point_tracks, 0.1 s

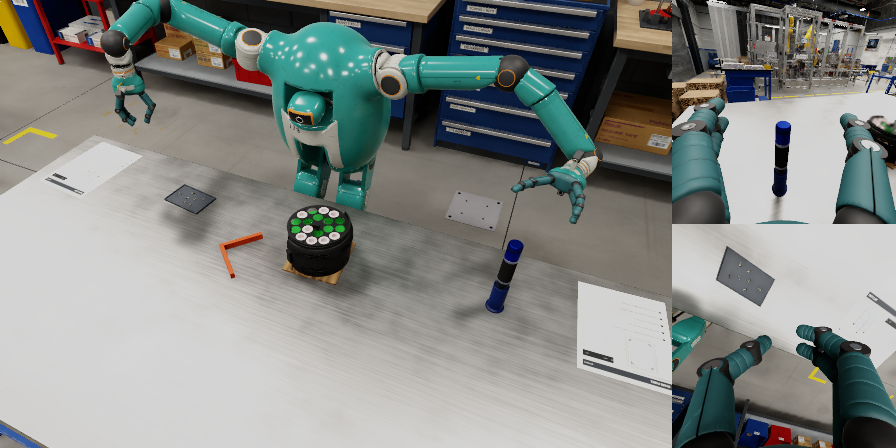R -610 -325 1460, 1 74 67, -100 5 -4, 27, tips 0 -23 146, 12 21 147, -12 21 146. L 492 -54 1105, -69 49 -53, -72 -46 52, 126, tips 0 73 146, 12 -72 147, -12 -72 147. Base. Camera 1007, -1 -74 -67
0: (126.4, 81.5, 1.379)
1: (145.9, 117.7, 1.461)
2: (130.5, 118.3, 1.459)
3: (0.000, -0.023, 0.146)
4: (0.012, 0.021, 0.147)
5: (-0.012, 0.021, 0.146)
10: (567.0, 177.7, 1.169)
11: (516.3, 186.9, 1.143)
12: (575.7, 214.1, 1.067)
13: (0.000, 0.073, 0.146)
14: (0.012, -0.072, 0.147)
15: (-0.012, -0.072, 0.147)
base: (0.000, 0.000, 0.000)

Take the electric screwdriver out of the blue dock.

3: (0.000, -0.022, 0.146)
4: (0.012, 0.021, 0.146)
5: (-0.012, 0.022, 0.147)
10: (560.9, 184.0, 1.186)
11: (517.2, 196.7, 1.150)
12: (564.4, 217.9, 1.091)
13: (0.000, 0.052, 0.151)
14: (0.012, -0.056, 0.151)
15: (-0.012, -0.056, 0.151)
